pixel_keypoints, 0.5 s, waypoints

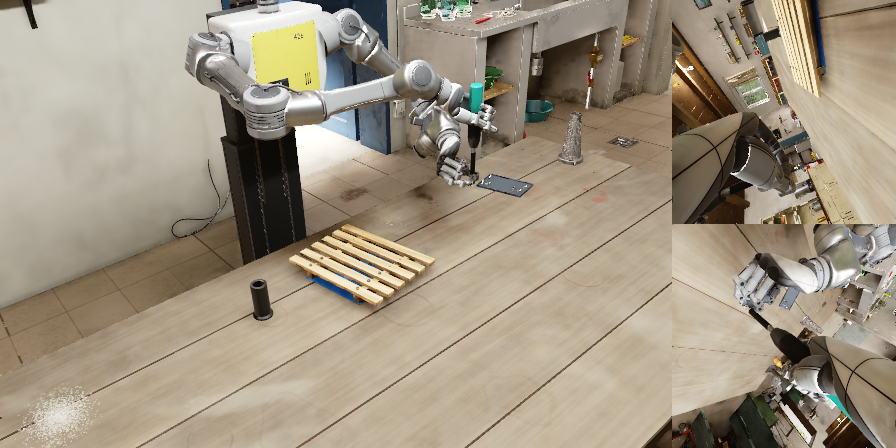R 383 -232 1410, 86 41 -29, 32 0 95, 0, tips 25 82 120, 25 78 92, 6 49 79, -12 46 77. L 350 -106 1529, 63 57 -53, 76 -34 55, 0, tips 19 -44 121, 20 -57 122, 7 -48 68, -11 -47 60. Base. Camera 876, -7 -86 -50

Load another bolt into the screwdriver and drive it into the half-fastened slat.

R613325500660352500660354500t503514489i500497498m499500496r500501496 L601401500t499491495i501505498m500500500r500500500 B500500500
